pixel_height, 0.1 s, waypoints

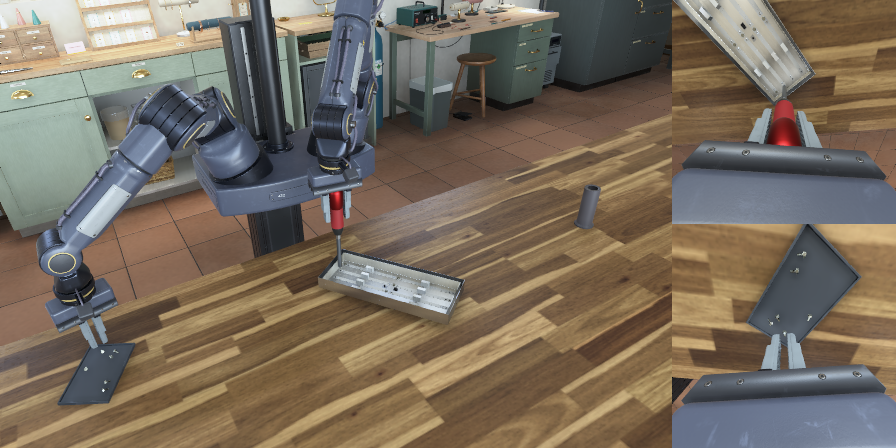R -524 697 718, -3 100 4, -75 0 -66, 9. L -30 573 958, -2 100 5, -95 0 -31, 35. Base. Camera 742, -3 53 85, 100 6 0

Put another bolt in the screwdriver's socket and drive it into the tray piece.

R098342033500500501501 L336213171500500500490 B500499500
